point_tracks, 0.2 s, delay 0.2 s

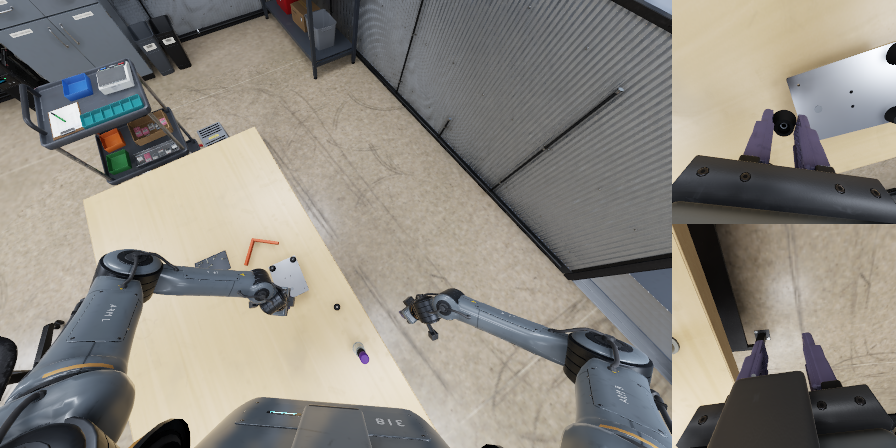R 284 340 889, 0 36 93, 81 -55 21, 44. L -195 310 887, 1 36 93, 7 -93 36, 27. Base. Camera 1055, 0 -36 -93
0: (417.0, 308.7, 0.777)
1: (400.6, 313.9, 0.882)
2: (412.7, 303.8, 0.896)
10: (278.5, 299.9, 0.775)
11: (286.7, 294.9, 0.896)
12: (284.9, 307.5, 0.879)
base: (0.000, 0.000, 0.000)

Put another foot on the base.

0: (417.0, 308.6, 0.777)
1: (400.6, 313.8, 0.882)
2: (412.7, 303.6, 0.896)
10: (278.6, 299.8, 0.775)
11: (286.2, 298.3, 0.891)
12: (285.5, 303.7, 0.884)
base: (-0.011, 0.036, -0.201)
